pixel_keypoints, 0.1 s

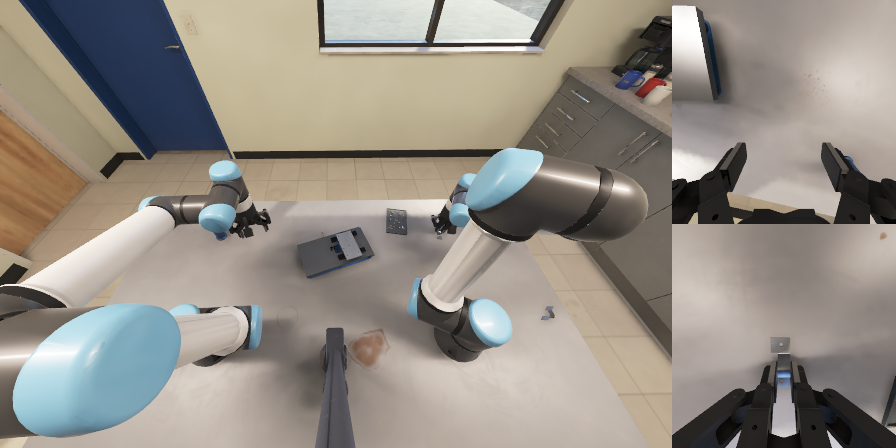R 473 22 1011, -1 60 80, -98 -17 12, 14. L -307 27 837, -1 61 79, -94 27 -21, 80. Camera 1616, 0 -60 -80

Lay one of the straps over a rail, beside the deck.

R614479498605506499600505497 L407478500404515500431504500
